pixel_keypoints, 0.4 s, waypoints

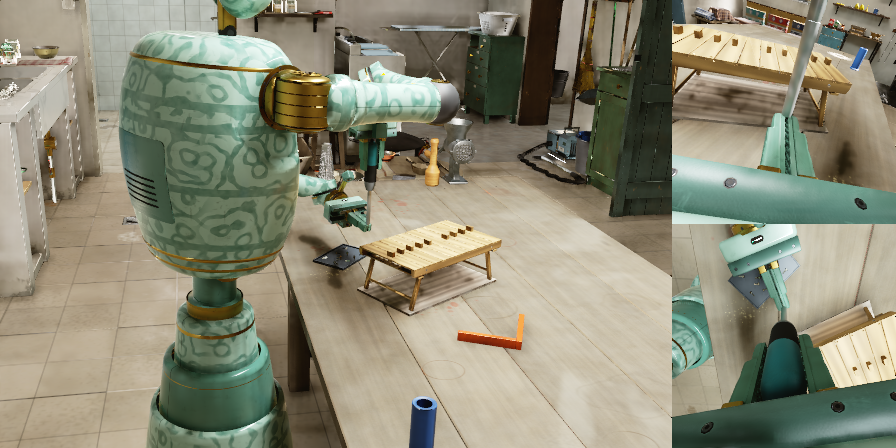R 88 -148 1830, -3 94 34, 90 -12 43, 31. L 76 6 1896, 52 46 -72, -84 16 -51, 2. Base. Camera 1507, 2 -94 -34

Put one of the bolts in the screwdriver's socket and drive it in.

R534340500529411503536409497 L504471500524503499532500501
